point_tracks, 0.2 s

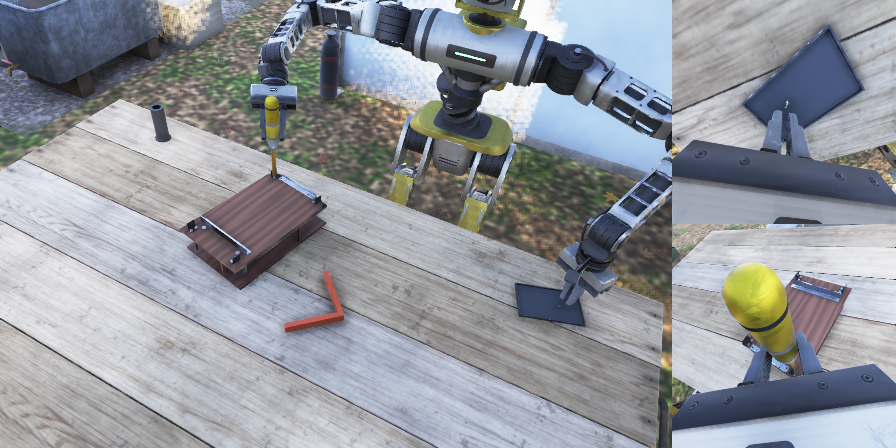R -156 -220 1225, -2 99 -14, -100 -2 -6, 33. L 533 166 1137, -5 71 70, -46 -64 62, 8. Base. Camera 921, 6 -71 -70
0: (273.4, 87.6, 1.242)
1: (282.6, 134.4, 1.227)
2: (261.0, 133.6, 1.224)
10: (589.4, 261.0, 1.054)
11: (563.4, 291.3, 1.146)
12: (572.6, 300.2, 1.129)
base: (0.000, 0.000, 0.000)

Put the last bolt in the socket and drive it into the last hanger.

0: (273.5, 87.3, 1.242)
1: (280.8, 134.0, 1.226)
2: (263.0, 133.4, 1.224)
10: (588.8, 261.8, 1.054)
11: (563.6, 291.5, 1.147)
12: (571.2, 301.4, 1.128)
